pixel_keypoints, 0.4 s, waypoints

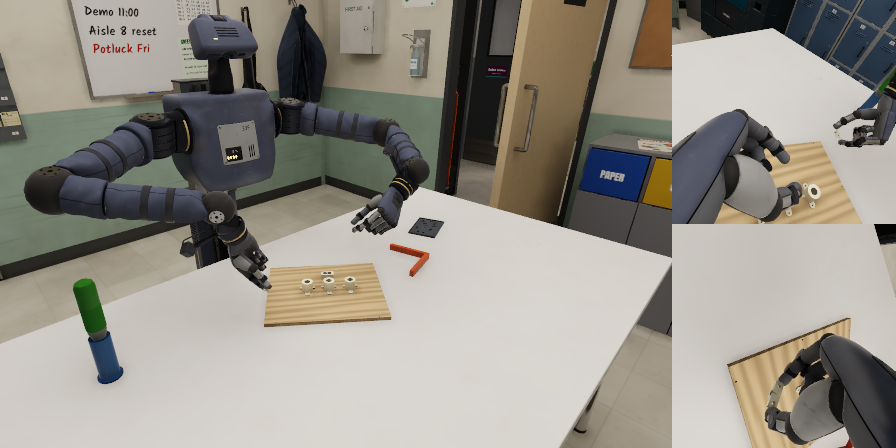R -170 145 970, 66 74 7, -36 23 90, 15, tips 15 27 124, 15 69 125, 6 44 65, -10 42 58, -22 41 52. L 52 2 1043, -81 52 26, -5 -49 87, 12, tips 15 -28 124, 15 -66 125, 6 -43 73, -10 -41 65, -21 -39 59. Camera 624, 0 -91 -41

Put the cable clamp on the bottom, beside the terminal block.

R412533515459559512457565496t501507499i501494499m500500500r500499501l500500500 L547479479501502466503515460t500501500i500500500m500500501r500500500l500500500
